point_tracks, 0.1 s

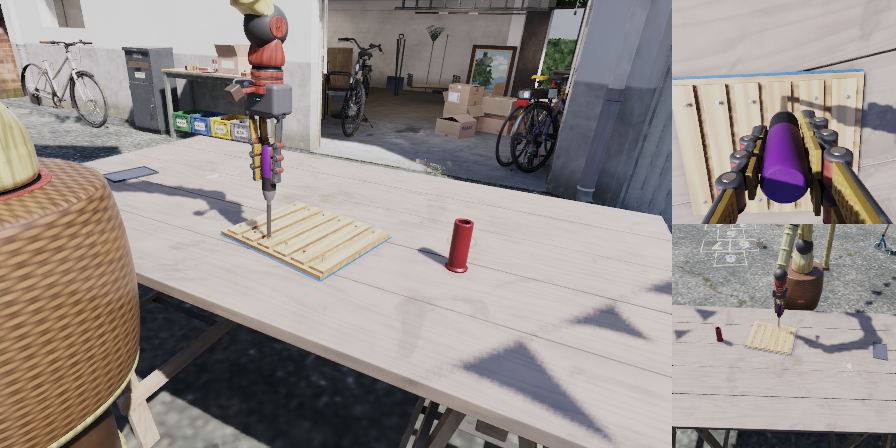R -142 -111 871, -5 91 40, -78 -28 55, 30. Base. Camera 437, 4 -91 -41
0: (266.9, 112.7, 0.822)
1: (276.3, 173.2, 0.857)
2: (260.0, 168.2, 0.884)
base: (0.000, 0.000, 0.000)

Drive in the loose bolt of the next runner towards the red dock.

0: (266.9, 114.6, 0.824)
1: (272.0, 173.3, 0.867)
2: (265.5, 171.3, 0.879)
